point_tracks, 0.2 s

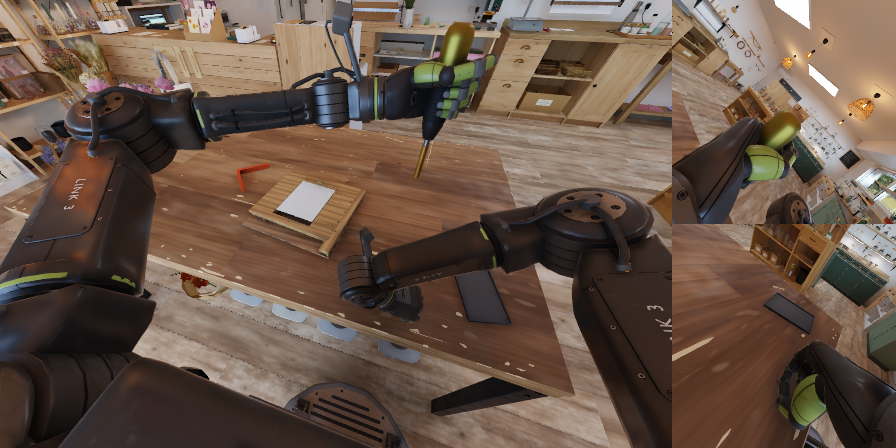R 143 189 546, 1 55 84, 100 3 -3, 0, tips 17 39 106, 19 52 108, 7 45 63, -10 43 56, -22 42 51. L 198 -176 290, 69 47 -54, -70 61 -37, 0, tips 36 -63 102, 20 -35 72, 5 -34 72, -9 -29 67, -21 -28 66. Base. Head 17 47. Camera 541, 0 -68 -73
0: (407.4, 285.7, 0.445)
1: (390.3, 301.3, 0.546)
2: (398.7, 301.7, 0.545)
3: (0.017, 0.039, 0.106)
4: (0.019, 0.052, 0.108)
5: (0.007, 0.045, 0.063)
6: (-0.010, 0.043, 0.056)
7: (-0.022, 0.042, 0.051)
10: (408.6, 74.2, 0.355)
11: (486.9, 88.1, 0.286)
12: (493.9, 82.0, 0.293)
13: (0.036, -0.063, 0.102)
14: (0.020, -0.035, 0.072)
15: (0.005, -0.034, 0.072)
16: (-0.009, -0.029, 0.067)
17: (-0.021, -0.028, 0.066)
base: (0.000, 0.000, 0.000)
head: (0.294, 0.816)

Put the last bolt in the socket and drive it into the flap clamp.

0: (408.4, 274.6, 0.457)
1: (391.5, 291.8, 0.558)
2: (399.7, 292.1, 0.557)
3: (0.019, 0.042, 0.104)
4: (0.020, 0.048, 0.105)
7: (-0.021, 0.042, 0.051)
10: (408.8, 73.1, 0.354)
11: (487.0, 87.8, 0.285)
12: (494.2, 81.6, 0.293)
13: (0.035, -0.066, 0.101)
14: (0.021, -0.043, 0.056)
15: (0.005, -0.045, 0.056)
16: (-0.011, -0.043, 0.054)
17: (-0.022, -0.039, 0.047)
head: (0.292, 0.816)
